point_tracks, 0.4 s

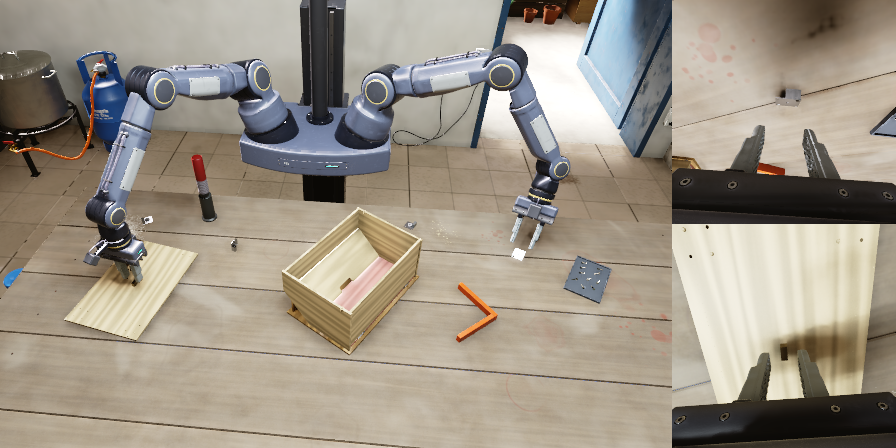R -544 137 1308, -1 74 67, -96 -20 21, 30. L 532 50 1400, -27 93 26, 85 36 -38, 42. Base. Camera 1033, 1 -74 -67
0: (117.9, 242.0, 1.228)
1: (139.1, 276.3, 1.303)
2: (122.8, 272.2, 1.314)
10: (537.5, 200.9, 1.369)
11: (532.5, 244.4, 1.388)
12: (510.9, 236.4, 1.412)
base: (0.000, 0.000, 0.000)

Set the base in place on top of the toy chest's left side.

0: (120.7, 248.0, 1.243)
1: (141.4, 281.6, 1.318)
2: (125.3, 277.5, 1.328)
10: (537.4, 200.9, 1.369)
11: (532.5, 244.4, 1.388)
12: (510.8, 236.4, 1.412)
